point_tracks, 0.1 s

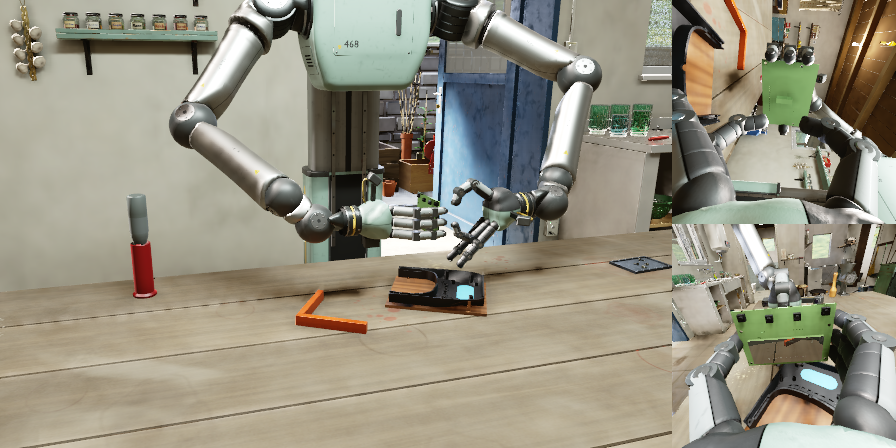R 183 -18 1174, 96 -7 27, 28 25 -93, 99, tips 0 -57 146, 23 59 147, 0 59 147, -23 60 147. L 241 -21 1189, -96 11 -26, -4 -96 -26, 33, tips 0 26 129, 23 -103 129, 0 -25 131, -23 -102 129. Base. Camera 1211, 0 -97 -26
0: (368.9, 218.5, 1.141)
1: (412.6, 207.7, 1.229)
2: (437.2, 221.5, 1.119)
3: (0.000, -0.057, 0.146)
4: (0.023, 0.059, 0.147)
5: (0.000, 0.059, 0.147)
6: (-0.023, 0.060, 0.147)
10: (502.4, 207.3, 1.219)
11: (451.3, 200.7, 1.182)
12: (450.9, 225.3, 1.196)
13: (0.000, 0.026, 0.129)
14: (0.023, -0.103, 0.129)
15: (0.000, -0.025, 0.131)
16: (-0.023, -0.102, 0.129)
base: (0.000, 0.000, 0.000)

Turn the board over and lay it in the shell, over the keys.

0: (374.0, 217.7, 1.144)
1: (418.7, 208.0, 1.224)
2: (440.5, 219.9, 1.128)
3: (0.000, -0.047, 0.147)
4: (0.023, 0.055, 0.148)
5: (0.000, 0.054, 0.148)
6: (-0.023, 0.055, 0.147)
10: (498.2, 207.7, 1.217)
11: (447.0, 201.1, 1.179)
12: (446.6, 225.9, 1.193)
15: (0.000, -0.024, 0.130)
